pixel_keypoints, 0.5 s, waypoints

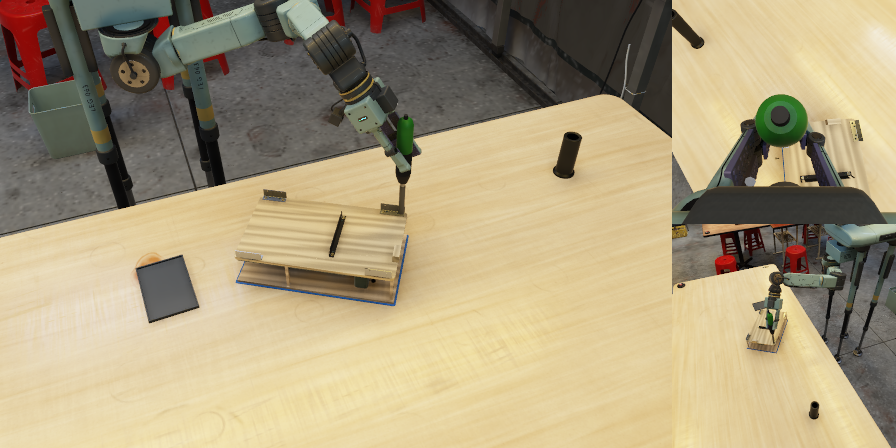R 126 -126 1211, 56 70 45, -30 67 -68, 30. Base. Camera 1713, -3 -73 -68

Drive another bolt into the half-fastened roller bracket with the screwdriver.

R533326504569396496565407512
